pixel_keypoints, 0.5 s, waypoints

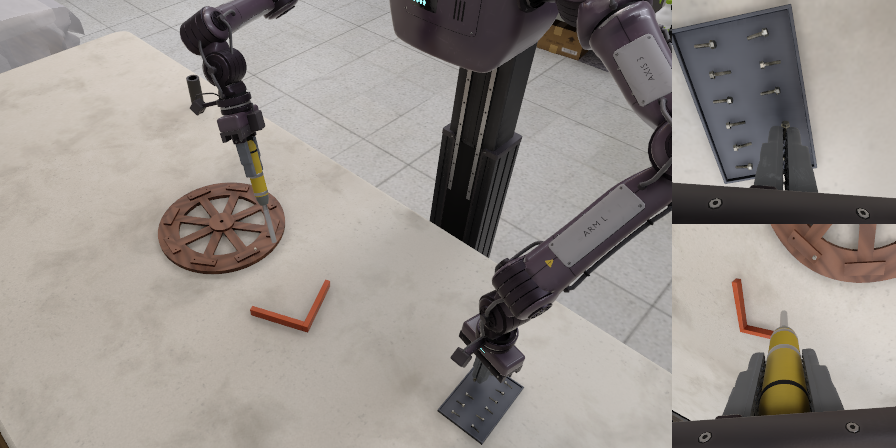R -171 -116 1164, 22 91 35, 23 -40 89, 29. L 272 282 1053, -1 70 71, -52 -61 59, 2. Base. Camera 1739, -1 -71 -70

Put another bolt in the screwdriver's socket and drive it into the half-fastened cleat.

R401325498416412509418408488 L613624512592661519593672523 B500500500
